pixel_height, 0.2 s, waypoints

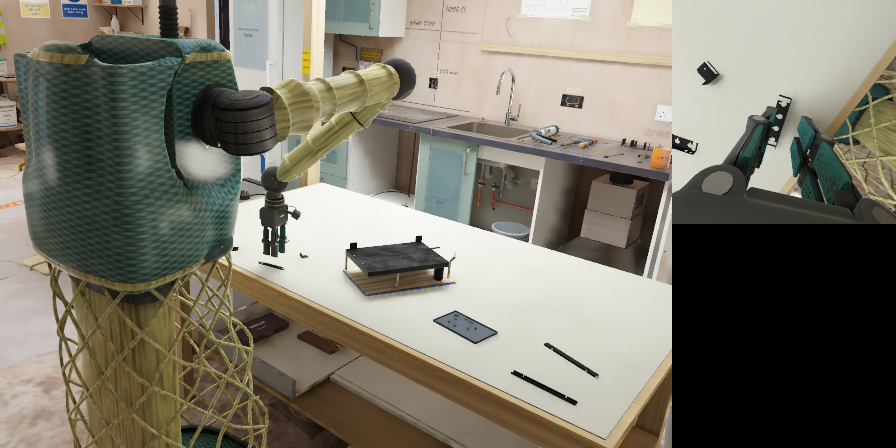R -169 732 1782, 0 100 1, -48 1 -88, 30. Base. Camera 800, 1 34 94, 100 -4 0

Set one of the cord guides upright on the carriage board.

R273249063 B500500500
